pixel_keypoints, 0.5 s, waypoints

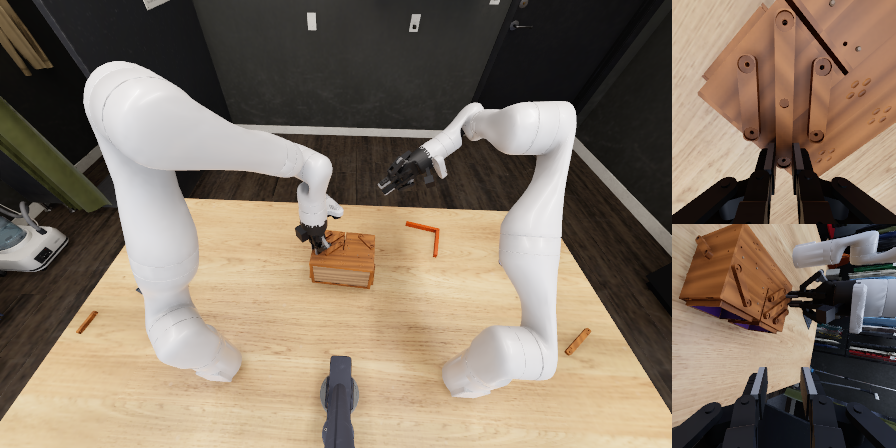R 163 -122 808, -80 58 17, -47 -43 -77, 31. L -62 70 799, -1 64 77, 63 60 -49, 13. Camera 1581, 0 -64 -77

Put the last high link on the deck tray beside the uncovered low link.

L477495501484540496474525506
